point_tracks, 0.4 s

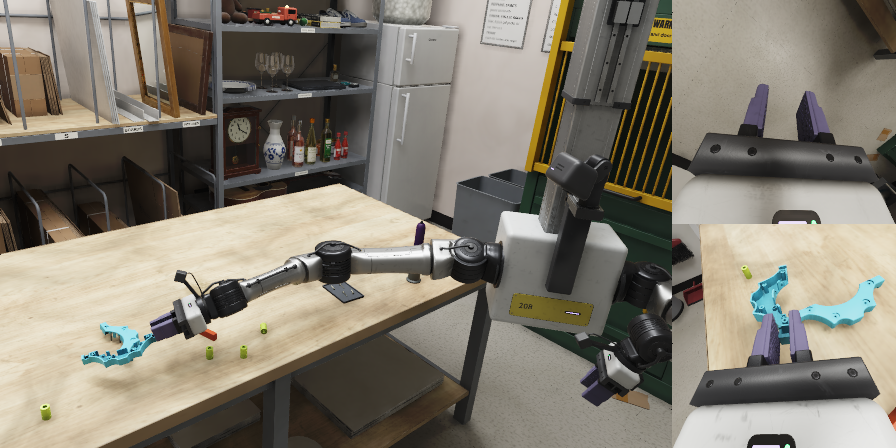R -411 244 1234, -89 38 -25, -39 -38 84, 15. L 546 354 1139, -46 75 48, 33 -36 87, 36. Base. Camera 834, 7 -92 -39
0: (206.6, 307.1, 1.263)
1: (158.0, 332.9, 1.219)
2: (156.3, 324.7, 1.248)
10: (631.9, 353.7, 1.081)
11: (590.0, 381.1, 1.163)
12: (592.2, 397.6, 1.115)
base: (0.000, 0.000, 0.000)

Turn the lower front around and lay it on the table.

0: (207.0, 310.9, 1.268)
1: (158.2, 334.9, 1.230)
2: (157.2, 330.1, 1.247)
